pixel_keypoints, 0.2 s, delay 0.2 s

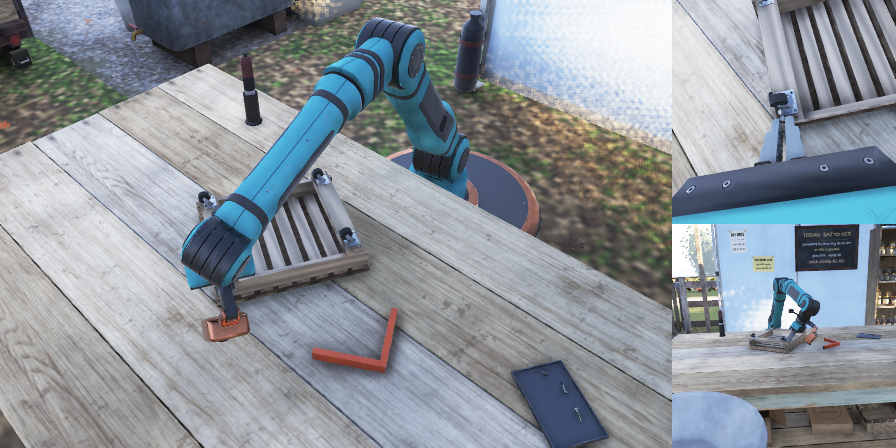R -210 98 1084, -15 25 96, 96 -21 21, 6. Base. Camera 889, -1 -73 -68

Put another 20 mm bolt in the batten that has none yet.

R384561503375583502397575505 B500500500
